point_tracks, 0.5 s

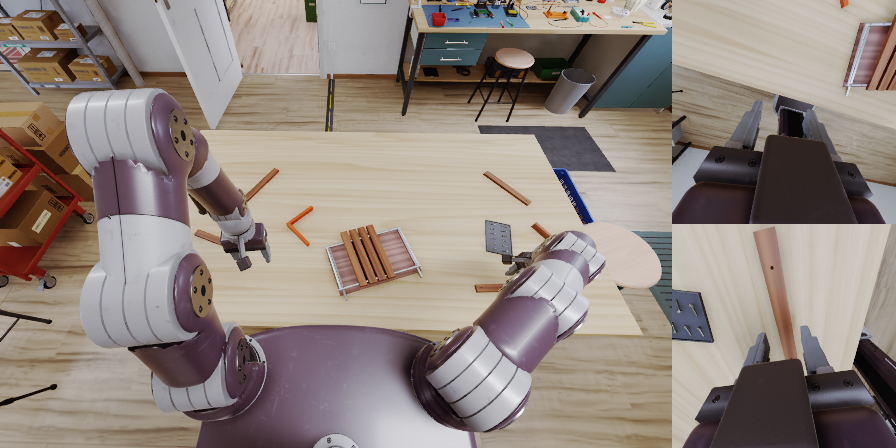R 593 190 947, 0 55 83, 2 83 -55, 46. L -214 87 744, 0 56 83, 100 -8 5, 60. Base. Camera 1722, 0 -55 -83
0: (534.3, 264.5, 0.847)
1: (509.4, 270.8, 0.965)
2: (516.8, 289.6, 0.929)
10: (240.7, 231.6, 0.645)
11: (268.6, 254.9, 0.746)
12: (237.8, 257.6, 0.742)
base: (0.000, 0.000, 0.000)

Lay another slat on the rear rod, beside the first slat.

0: (525.7, 269.9, 0.881)
1: (502.9, 275.4, 0.999)
2: (509.8, 293.7, 0.963)
10: (240.6, 231.6, 0.645)
11: (268.7, 255.0, 0.746)
12: (237.9, 257.6, 0.742)
